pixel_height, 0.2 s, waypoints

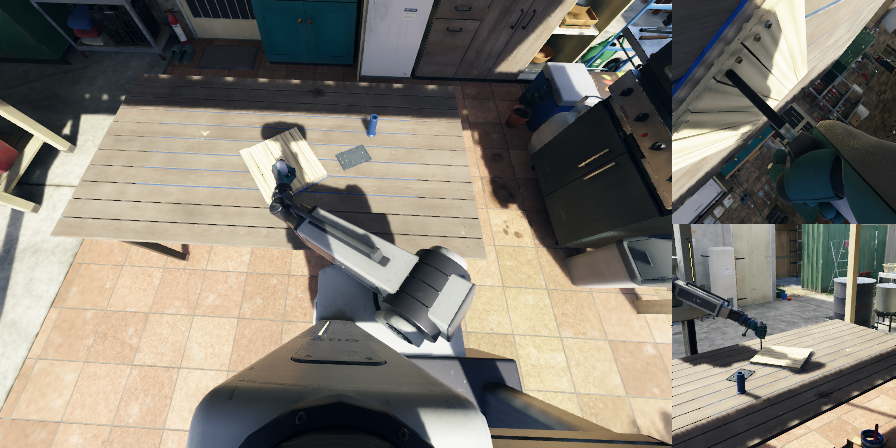R -166 744 547, 53 6 85, -84 21 51, 0, tips 35 66 101, 18 32 75, 5 29 74, -8 26 68, -20 27 69. Base. Camera 884, 0 93 36, 100 0 0

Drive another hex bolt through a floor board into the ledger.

R293163140500504500500t498502499i500500499m500500500r500502485l502500483 B500500500
